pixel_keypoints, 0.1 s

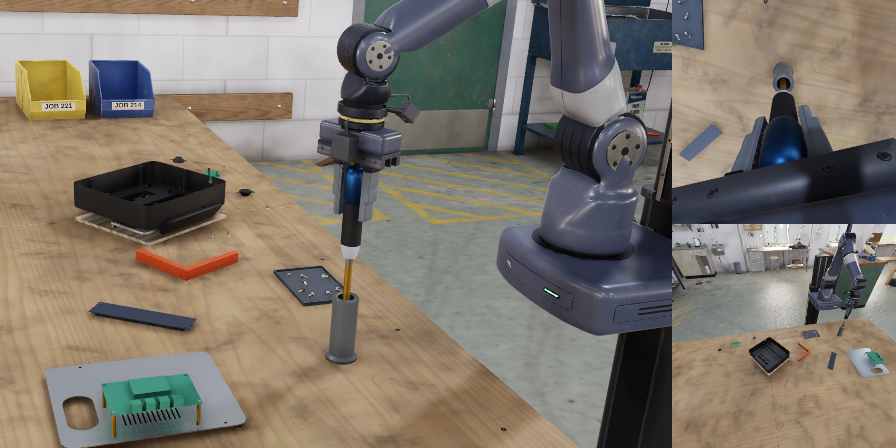R 24 -22 1348, -9 95 31, 79 26 -56, 34. Base. Camera 664, 8 -94 -33

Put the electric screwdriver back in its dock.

R524382506510501499521506513 B500500500
